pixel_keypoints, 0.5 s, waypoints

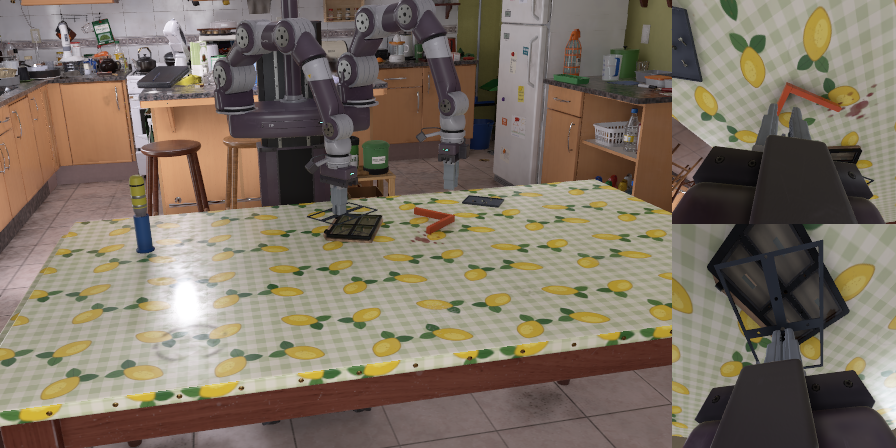R 9 -40 1732, 2 94 33, 73 21 -65, 5. L 324 -113 1800, 3 94 33, -46 30 -83, 20. Base. Camera 602, -3 -94 -33

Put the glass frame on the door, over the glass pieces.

R516421513513483509519484517 L614376500 B500500500
